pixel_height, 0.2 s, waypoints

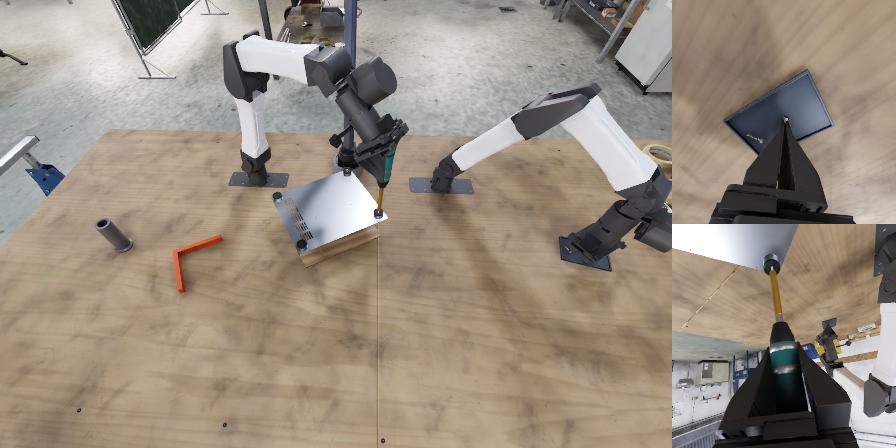R 90 489 535, 57 74 -37, 54 0 84, 33. L 634 704 448, 0 100 0, 46 0 -89, 2. Camera 719, -3 78 62, 100 4 0

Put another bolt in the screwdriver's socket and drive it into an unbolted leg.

R382173230500500500490 L588251015500500500498
